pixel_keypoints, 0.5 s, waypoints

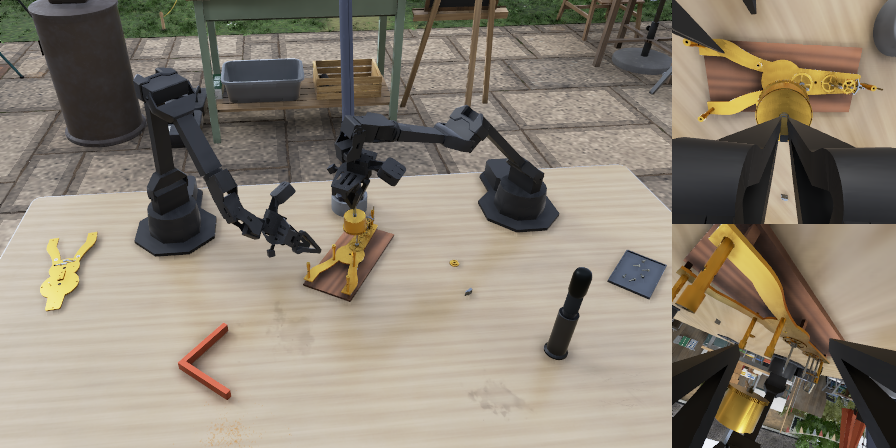R -58 52 1339, 82 36 45, -42 -16 89, 66. L 42 -44 1278, 3 74 67, 46 -61 65, 4. Camera 918, 0 -80 -60

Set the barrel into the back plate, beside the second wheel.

R431504500 L511438536514495533511501536
